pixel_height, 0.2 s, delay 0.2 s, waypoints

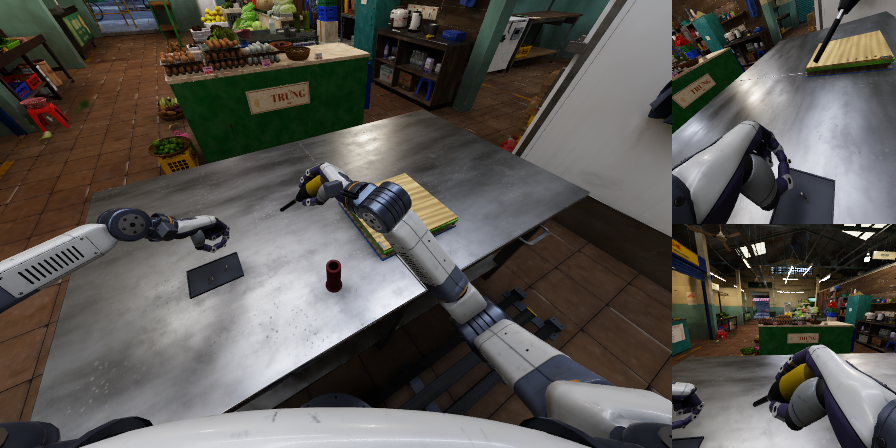R -72 353 422, -71 66 23, -9 -41 91, 27, tips 15 23 124, 23 65 125, 5 66 125, -10 43 56, -22 42 51. L -323 520 383, 30 95 -9, -39 4 -92, 0, tips 18 -41 106, 19 -53 108, 7 -45 64, -10 -42 57, -22 -41 52. Base. Head 0 48. Camera 599, 0 74 67, 100 0 0

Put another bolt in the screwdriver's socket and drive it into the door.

R303193239500500500485t503530490i498489496m501488495r500500500l501499501 L242234093488498474500t500496498i501504498m500500500r500500500l500500500 B500500500 E497502
